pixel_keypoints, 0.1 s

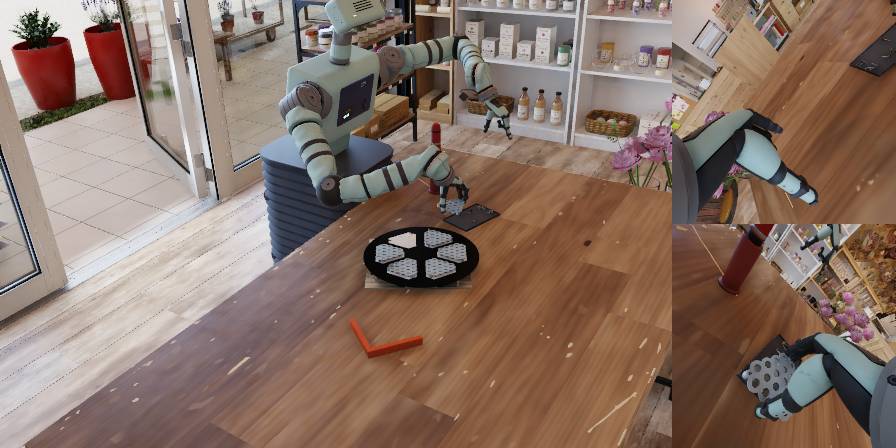R 341 -58 2015, 9 87 49, 74 -38 55, 70, tips 13 -2 104, 18 81 105, 3 81 106. L 531 -297 2254, 7 87 48, -68 -31 66, 60, tips 12 11 103, 13 -87 105, 5 -36 62. Base. Camera 1007, -7 -87 -48

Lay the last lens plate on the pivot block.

R603420485596484487610468485t500504500i500496500m500499500 L661311500649360501671368499t500500500i499497499m500500500 B500500500
